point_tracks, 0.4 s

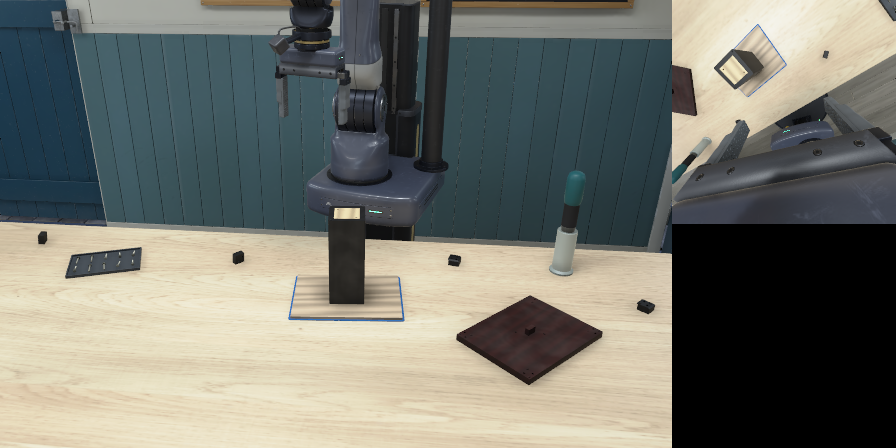R -43 -206 1164, 0 90 43, -92 -17 35, 110. Base. Camera 649, -1 -90 -43
0: (311.0, 46.8, 1.112)
1: (344.1, 116.6, 1.141)
2: (280.8, 108.9, 1.186)
base: (0.000, 0.000, 0.000)

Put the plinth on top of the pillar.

0: (311.0, 47.2, 1.111)
1: (344.1, 117.1, 1.140)
2: (280.8, 109.4, 1.185)
base: (-0.002, 0.000, 0.015)
